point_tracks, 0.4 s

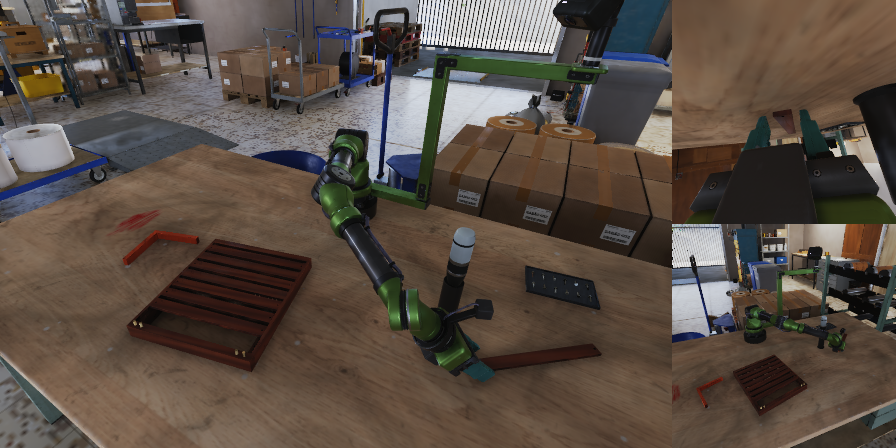R 257 249 659, 69 54 48, -16 -54 83, 44. Camera 586, 1 -84 -54
0: (439.3, 333.8, 0.602)
1: (484.8, 375.3, 0.633)
2: (467.9, 345.3, 0.686)

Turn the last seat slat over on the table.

0: (439.3, 333.8, 0.602)
1: (483.6, 373.3, 0.636)
2: (468.9, 347.1, 0.683)
